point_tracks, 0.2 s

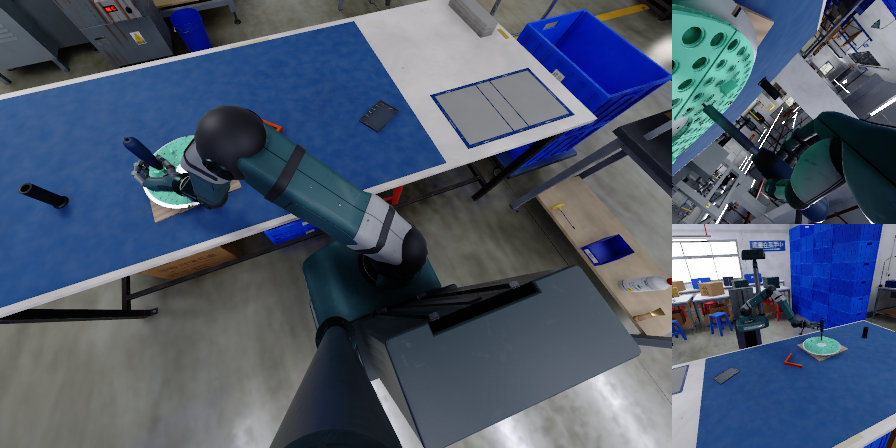R -542 -184 663, -52 -80 29, -85 49 -20, 24, tips 14 28 124, 20 67 125, 4 68 125. Base. Camera 700, 0 -36 -93
0: (164.3, 191.8, 0.629)
1: (159.4, 157.7, 0.667)
2: (144.3, 164.1, 0.658)
3: (0.014, 0.028, 0.124)
4: (0.020, 0.067, 0.125)
5: (0.004, 0.068, 0.125)
base: (0.000, 0.000, 0.000)

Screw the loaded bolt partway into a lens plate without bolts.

0: (165.4, 192.2, 0.631)
1: (158.0, 159.4, 0.669)
2: (148.1, 163.7, 0.663)
3: (0.016, 0.050, 0.117)
4: (0.021, 0.051, 0.120)
5: (0.004, 0.059, 0.122)
